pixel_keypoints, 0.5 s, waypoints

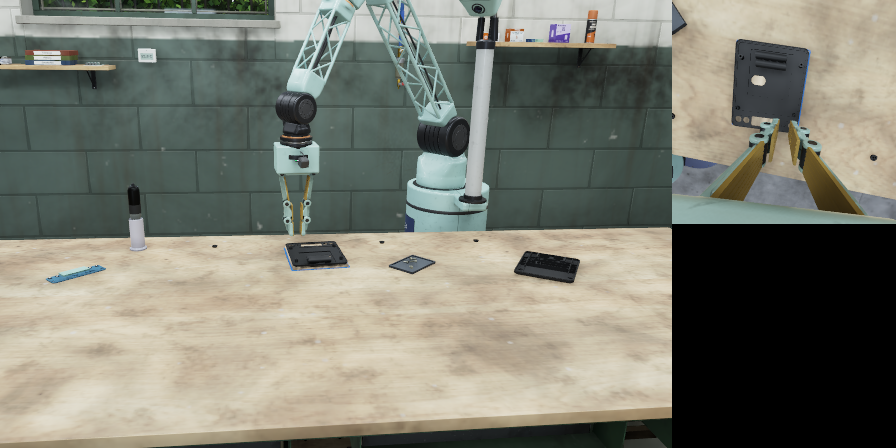R -113 7 1709, -1 96 29, -98 4 -19, 20. Base. Camera 580, 2 -96 -29

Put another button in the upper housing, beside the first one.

R431436499444496499418497499
